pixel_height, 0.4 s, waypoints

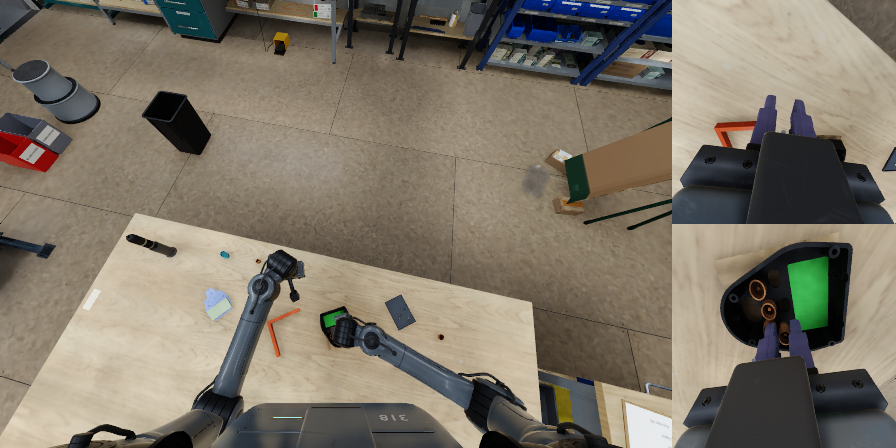R 29 921 -56, 0 100 0, -29 0 96, 16. L -154 847 124, 0 100 0, 99 0 14, 21. Base. Head 0 69. Camera 970, 0 93 36, 100 0 0

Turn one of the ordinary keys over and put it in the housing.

R343326045500500500493 L294274123 B500500500
